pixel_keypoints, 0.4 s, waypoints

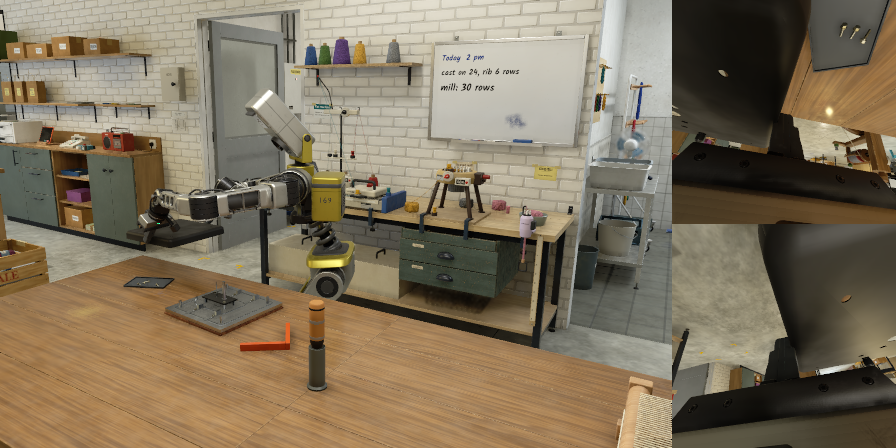R -531 2 2208, -50 71 50, -56 17 -81, 0. L -695 55 1978, -47 70 53, -58 21 -79, 0. Base. Camera 666, 0 -97 -24

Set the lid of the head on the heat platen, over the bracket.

R382466500372497498368499498 L324484508312519508319516512 B495501476
